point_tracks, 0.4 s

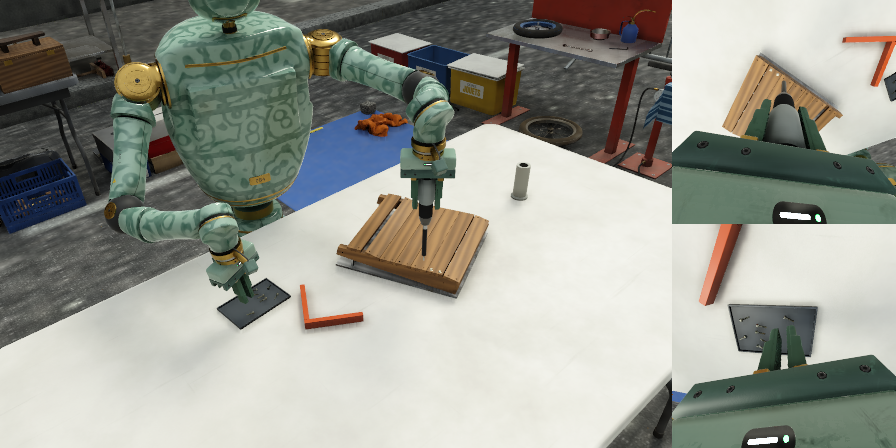R -204 161 1258, 19 77 61, -54 60 -60, 10. L 194 -46 1200, 6 82 57, -99 -2 13, 36. Base. Camera 893, -6 -82 -57
0: (228.6, 254.8, 1.185)
1: (248.9, 289.6, 1.267)
2: (240.5, 298.5, 1.249)
10: (427.1, 151.9, 1.131)
11: (412.0, 201.4, 1.203)
12: (438.3, 201.7, 1.196)
base: (0.000, 0.000, 0.000)

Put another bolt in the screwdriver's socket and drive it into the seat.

0: (228.4, 259.2, 1.192)
1: (239.7, 295.7, 1.274)
2: (236.7, 304.8, 1.249)
10: (427.1, 151.5, 1.131)
11: (414.2, 201.1, 1.202)
12: (436.0, 201.4, 1.197)
